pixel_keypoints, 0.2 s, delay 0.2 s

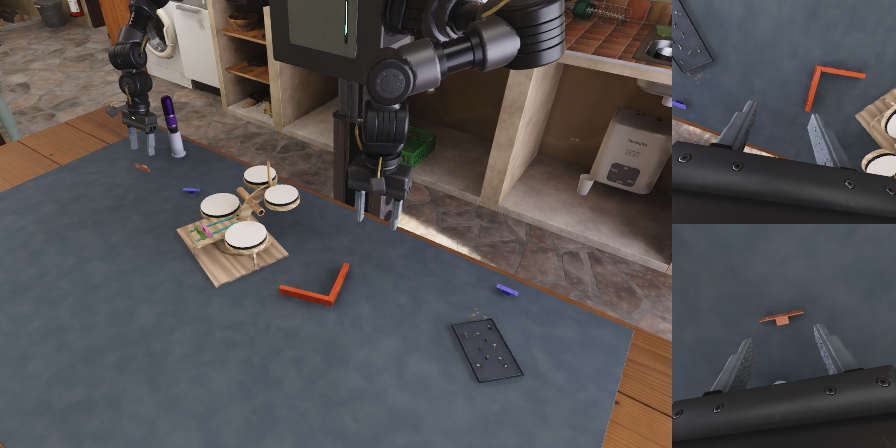R -628 -246 1521, -10 87 48, -86 -32 40, 68. L 81 -11 928, -1 78 62, -93 -24 29, 60. Camera 823, 0 -78 -62

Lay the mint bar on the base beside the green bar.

R304337504319396503298385505 L544414500521484500559499500
